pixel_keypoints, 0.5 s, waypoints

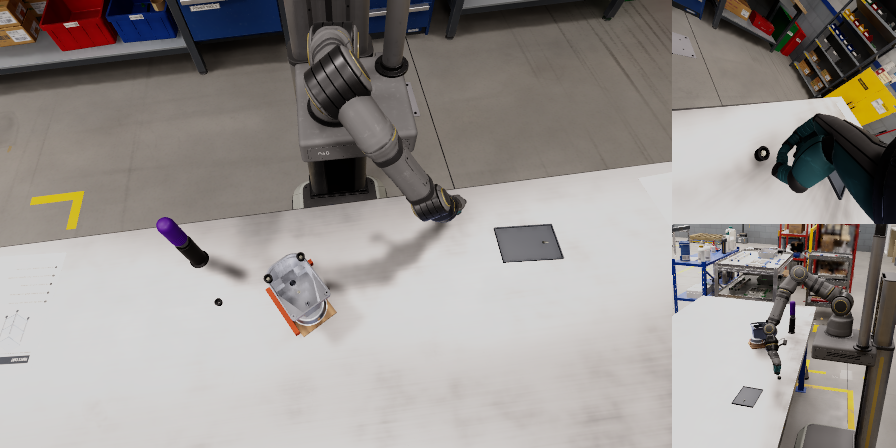R 283 -17 947, 4 46 89, 85 -48 21, 0, tips 14 36 90, 16 42 91, 6 37 55. Base. Camera 870, -4 -46 -89

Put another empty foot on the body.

R620451497604493496613485498t503514497i501490499m500499504 B500500500
